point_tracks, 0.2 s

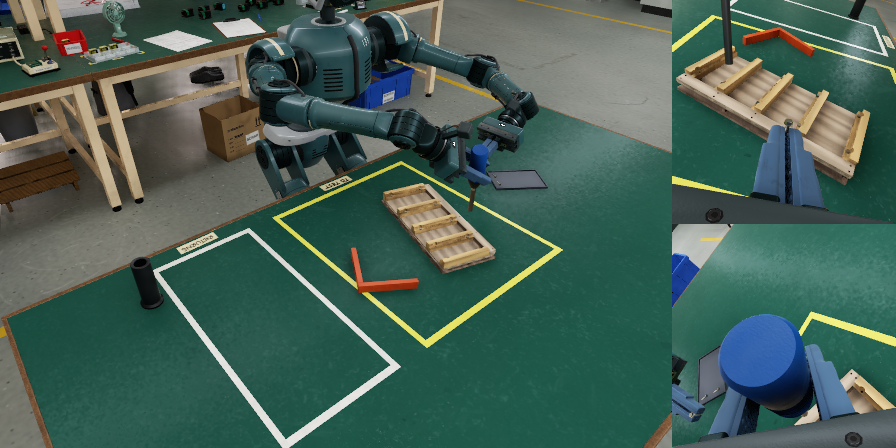R 314 -112 1072, 84 35 41, -9 83 -55, 35. L 368 -167 1293, -66 71 -25, -69 -43 58, 2. Base. Camera 1535, -1 -80 -60
0: (439.6, 147.3, 1.023)
1: (481.2, 160.8, 1.087)
2: (483.2, 180.9, 1.056)
10: (504.5, 127.1, 1.323)
11: (474.2, 156.5, 1.299)
12: (481.4, 159.5, 1.286)
base: (0.000, 0.000, 0.000)

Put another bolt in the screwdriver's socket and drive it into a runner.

0: (439.1, 128.6, 1.034)
1: (480.5, 145.7, 1.092)
2: (482.4, 152.9, 1.080)
10: (504.5, 127.0, 1.323)
11: (474.5, 156.6, 1.299)
12: (481.1, 159.3, 1.287)
